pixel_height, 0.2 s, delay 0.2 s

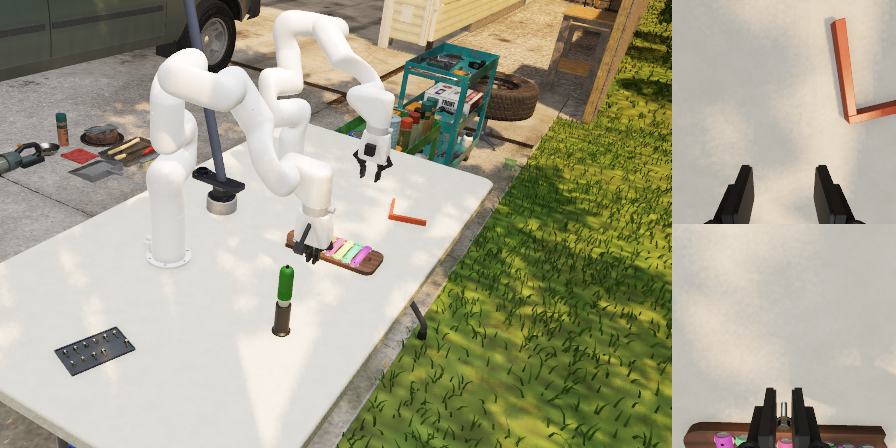R 49 916 1429, 4 99 10, -92 0 40, 11. L 225 860 1884, 0 100 0, 91 0 -42, 45. Camera 1010, 6 49 87, 99 -12 0

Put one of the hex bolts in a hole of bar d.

R338245088498503500496
